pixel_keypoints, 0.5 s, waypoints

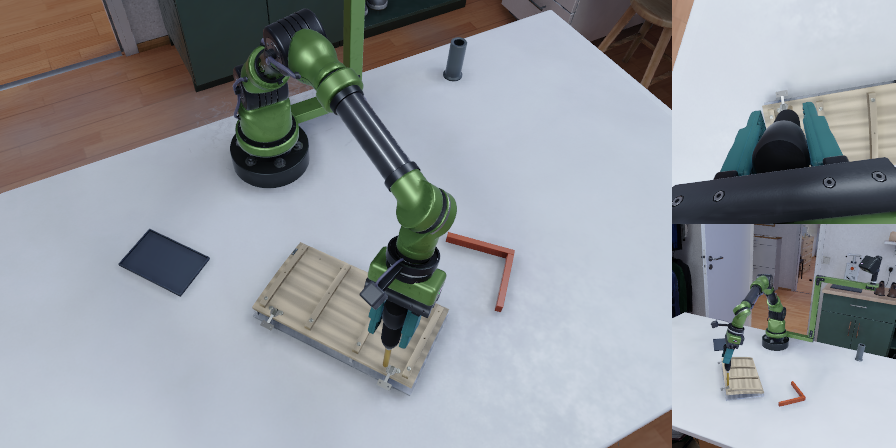R 80 152 850, -14 78 61, -88 -38 28, 39. Camera 967, 0 -59 -81

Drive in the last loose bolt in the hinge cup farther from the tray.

R572563501561656508549647495
